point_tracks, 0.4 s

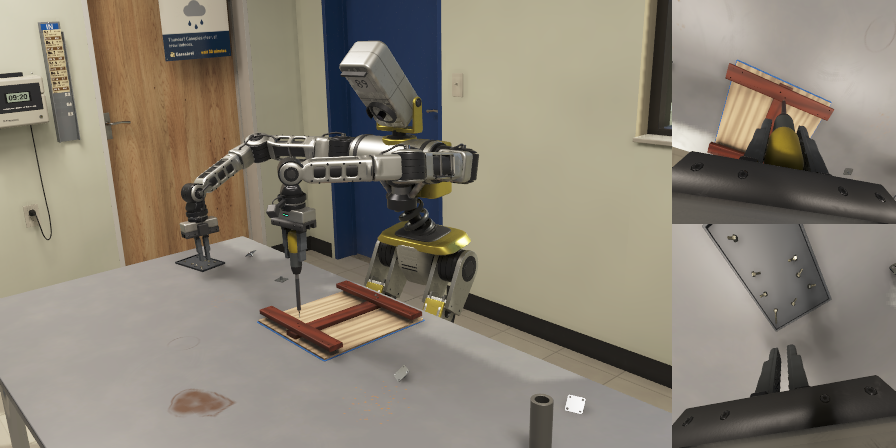R -421 104 2221, 12 97 22, 85 -22 47, 11. L -100 75 1704, 4 96 28, -74 -16 65, 34. Base. Camera 1529, -5 -96 -29
0: (197.3, 219.2, 2.195)
1: (199.0, 256.6, 2.214)
2: (208.1, 254.4, 2.228)
10: (291.6, 206.3, 1.671)
11: (286.6, 251.4, 1.722)
12: (302.3, 255.6, 1.687)
base: (0.000, 0.000, 0.000)

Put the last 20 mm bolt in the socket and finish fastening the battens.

0: (194.3, 223.7, 2.212)
1: (193.6, 259.8, 2.242)
2: (203.1, 258.5, 2.250)
10: (291.4, 205.6, 1.670)
11: (287.9, 251.0, 1.719)
12: (300.7, 254.4, 1.690)
